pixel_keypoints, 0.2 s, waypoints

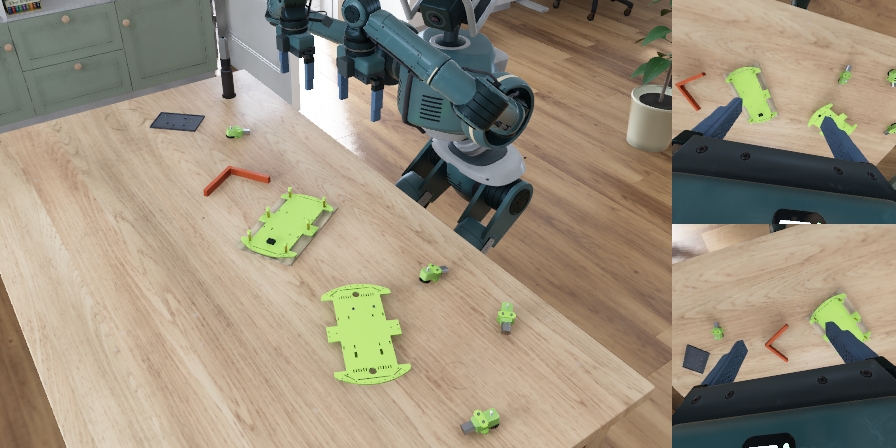R -99 -375 1661, 1 79 61, 55 51 -66, 110. L 50 -259 1418, 0 79 61, 55 51 -66, 110. Base. Camera 1017, 0 -79 -61

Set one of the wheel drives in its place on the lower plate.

R459209500447265500475293500 L524241500541337500506302500 B525496500
